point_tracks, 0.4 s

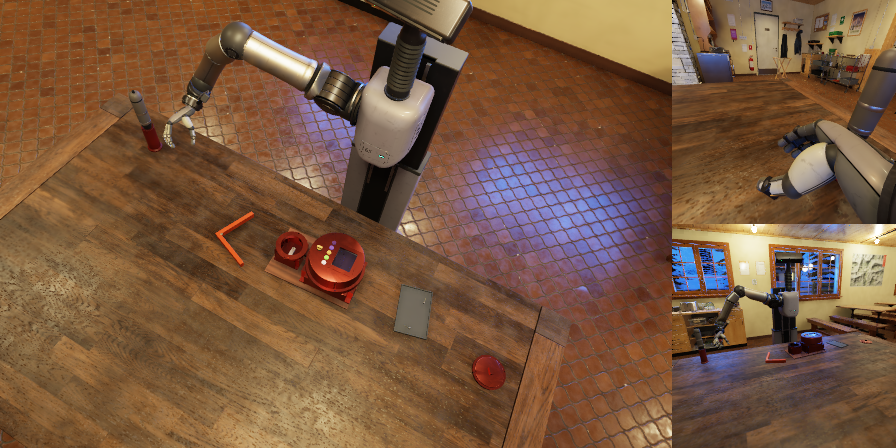R -483 -254 1344, 13 96 24, -95 19 -25, 47, tips 13 10 105, 17 69 106, 4 70 106, -10 71 102. Base. Camera 1168, 10 -51 -85
0: (173.2, 102.9, 1.315)
1: (192.6, 140.7, 1.353)
2: (170.4, 143.7, 1.336)
3: (0.013, 0.010, 0.105)
4: (0.017, 0.069, 0.106)
5: (0.004, 0.070, 0.106)
6: (-0.010, 0.071, 0.102)
base: (0.000, 0.000, 0.000)

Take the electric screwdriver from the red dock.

0: (177.8, 86.1, 1.359)
1: (191.3, 124.9, 1.368)
2: (162.1, 123.1, 1.358)
3: (0.013, -0.002, 0.105)
4: (0.017, 0.080, 0.106)
5: (0.004, 0.081, 0.106)
6: (-0.010, 0.081, 0.102)
base: (0.000, 0.000, -0.001)
